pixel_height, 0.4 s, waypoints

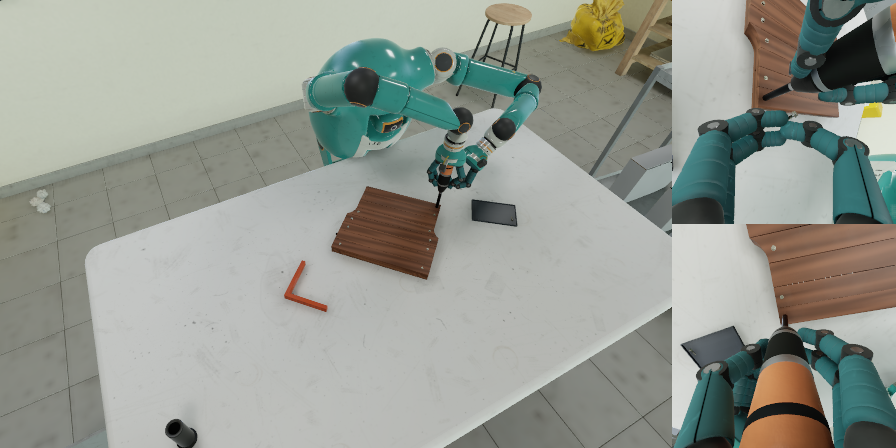R 332 921 937, 0 100 -1, -89 1 46, 25, tips 0 -21 145, 12 22 146, -12 19 145. L 359 960 973, -67 67 -34, -75 -58 33, 0, tips 0 5 128, 12 -4 130, -12 -5 130. Base. Camera 1065, -1 77 64, 100 1 0

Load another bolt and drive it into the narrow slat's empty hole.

R442183138500501500485t500516494i500484495m500490496 L447182105t500498499i500502499m500502499
